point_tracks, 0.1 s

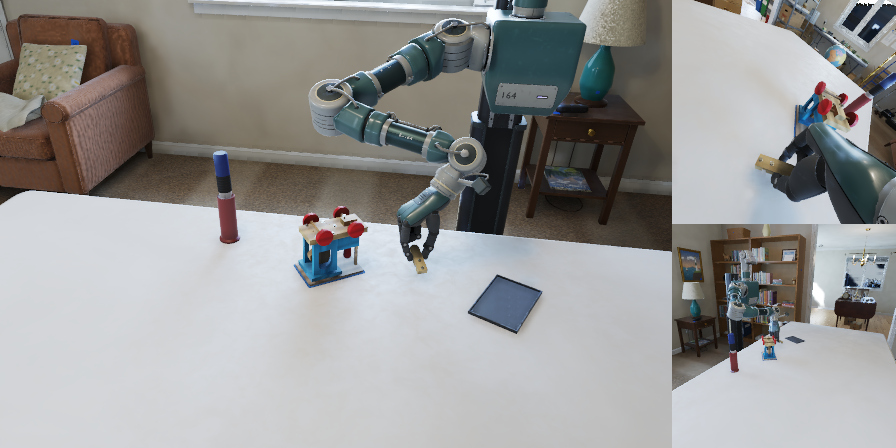R 168 62 1102, 2 92 39, -97 11 -20, 7, tips 16 32 125, 16 61 125, 7 45 63, -10 43 56, -22 41 51. Base. Camera 662, 1 -86 -51
0: (418.4, 198.6, 1.055)
1: (422.0, 252.2, 1.105)
2: (409.9, 253.7, 1.100)
3: (0.016, 0.032, 0.125)
4: (0.016, 0.061, 0.125)
5: (0.007, 0.045, 0.063)
6: (-0.010, 0.043, 0.056)
7: (-0.022, 0.041, 0.051)
base: (0.000, 0.000, 0.000)

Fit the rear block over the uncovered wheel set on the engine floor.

0: (418.8, 193.0, 1.049)
1: (420.8, 247.4, 1.097)
2: (411.7, 248.5, 1.093)
3: (0.017, 0.044, 0.121)
4: (0.018, 0.049, 0.121)
7: (-0.021, 0.041, 0.051)
